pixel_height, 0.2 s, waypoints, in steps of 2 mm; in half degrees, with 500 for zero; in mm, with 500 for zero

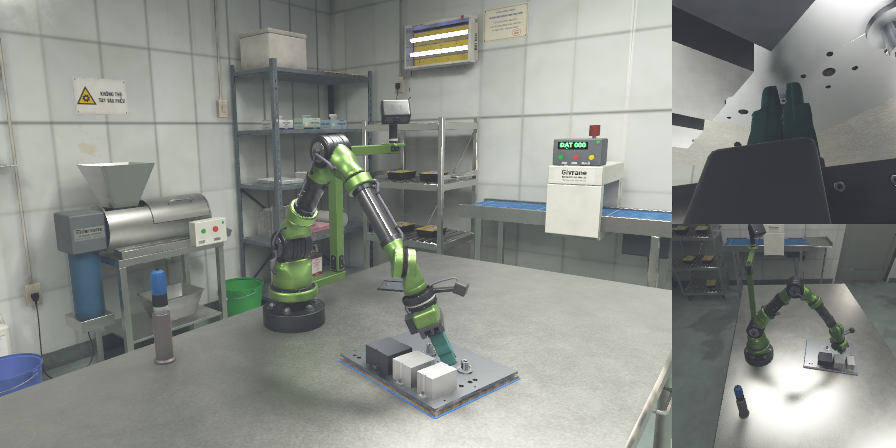R 221 458 968, 41 91 -9, 17 2 98, 6. Camera 1259, 0 18 98, 100 2 0

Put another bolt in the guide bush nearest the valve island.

R446354404500500500494
